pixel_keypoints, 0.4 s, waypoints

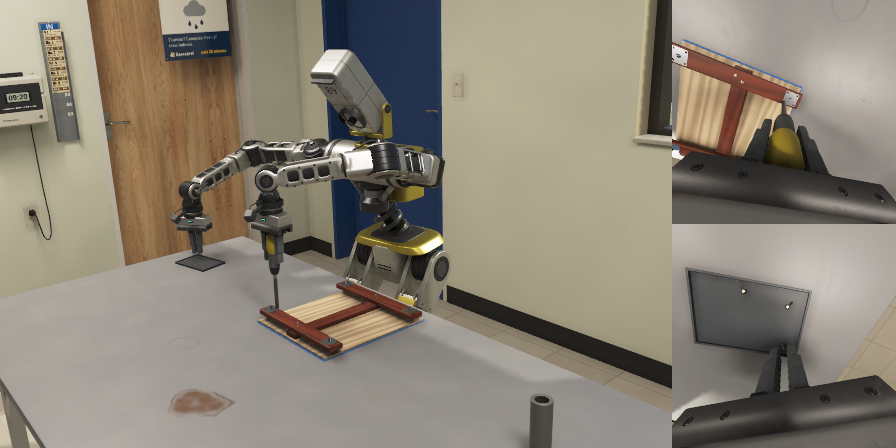R -476 88 2379, 5 96 28, -95 -4 31, 11. L -162 85 1803, 4 96 28, -72 -17 68, 34. Base. Camera 1529, -5 -96 -29

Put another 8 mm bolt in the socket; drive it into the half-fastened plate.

R357492498364543498356542498 L434483501434548494440550507
